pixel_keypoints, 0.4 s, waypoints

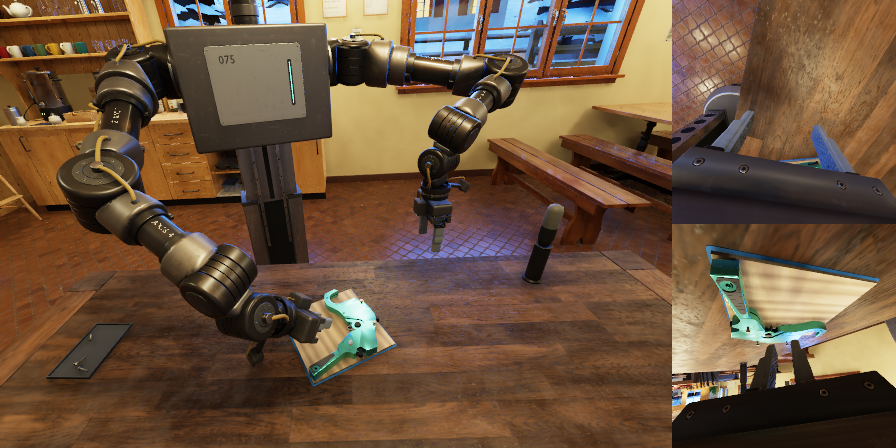R -31 204 636, 51 30 81, -78 -24 58, 20. L 245 37 790, 5 87 49, 11 48 -87, 80. Base. Camera 572, -5 -87 -49

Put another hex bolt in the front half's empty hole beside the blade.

R435642495482653491468640493 L595462477596542477583510480 B500500512
